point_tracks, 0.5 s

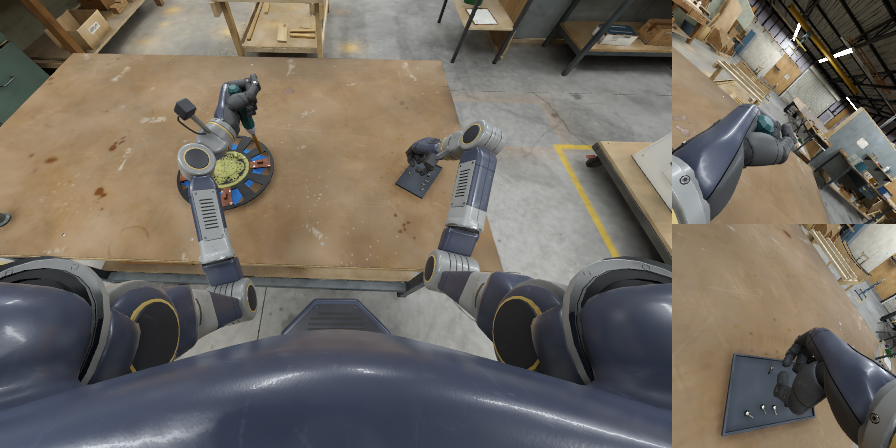R 252 -176 716, 0 44 90, -48 -79 39, 0, tips 18 36 107, 19 59 108, 6 43 74, -10 40 65, -21 39 60. L -165 -316 524, 86 -46 24, 51 83 -24, 0, tips 34 -65 102, 21 -41 66, 5 -39 66, -9 -34 62, -22 -32 59. Base. Head 0 64. Camera 1350, 0 -44 -90
0: (427.9, 139.0, 0.609)
1: (415.9, 170.3, 0.713)
2: (412.0, 165.9, 0.720)
3: (0.018, 0.036, 0.107)
4: (0.019, 0.059, 0.108)
5: (0.006, 0.043, 0.074)
6: (-0.010, 0.040, 0.065)
7: (-0.021, 0.039, 0.060)
10: (214.0, 104.7, 0.496)
11: (266.5, 90.7, 0.521)
12: (262.8, 84.8, 0.526)
13: (0.034, -0.065, 0.102)
14: (0.021, -0.041, 0.066)
15: (0.005, -0.039, 0.066)
16: (-0.009, -0.034, 0.062)
17: (-0.022, -0.032, 0.059)
base: (0.000, 0.000, 0.000)
head: (0.001, 1.111)

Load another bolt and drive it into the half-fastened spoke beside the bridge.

0: (424.9, 142.8, 0.611)
1: (413.4, 173.5, 0.715)
2: (409.6, 169.1, 0.723)
6: (-0.010, 0.040, 0.066)
10: (213.8, 104.3, 0.495)
11: (266.4, 90.6, 0.521)
12: (262.8, 84.7, 0.526)
13: (0.034, -0.066, 0.101)
14: (0.021, -0.046, 0.056)
15: (0.005, -0.045, 0.056)
16: (-0.011, -0.045, 0.055)
17: (-0.022, -0.040, 0.050)
head: (-0.001, 1.110)
